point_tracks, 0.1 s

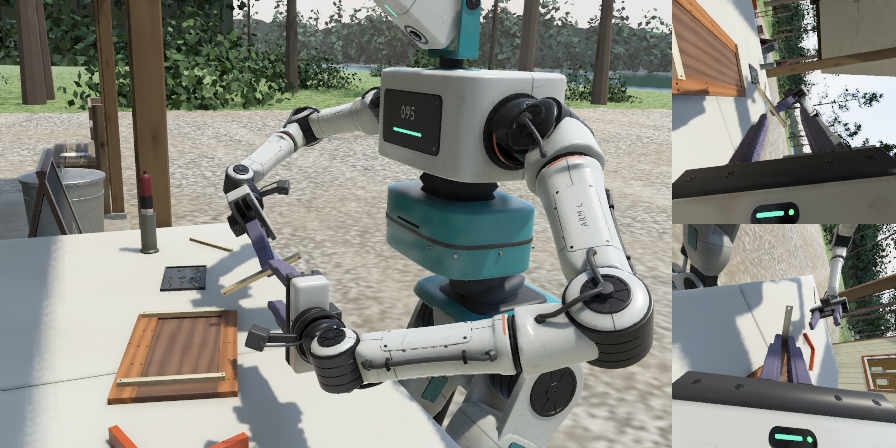R -124 78 1151, 32 65 -69, -30 -62 -72, 10. L -92 96 968, -37 -25 89, 3 -96 -26, 56. Base. Camera 1257, 2 -97 -26
0: (253.0, 223.1, 1.234)
1: (271.1, 269.7, 1.161)
2: (264.9, 260.5, 1.140)
10: (300.7, 314.5, 0.861)
11: (276.0, 261.5, 0.958)
12: (275.9, 307.6, 0.978)
base: (0.000, 0.000, 0.000)

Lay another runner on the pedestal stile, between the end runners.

0: (253.8, 230.0, 1.209)
1: (271.6, 269.9, 1.122)
2: (268.7, 261.8, 1.110)
10: (301.0, 314.3, 0.861)
11: (276.1, 261.5, 0.958)
12: (276.1, 307.6, 0.978)
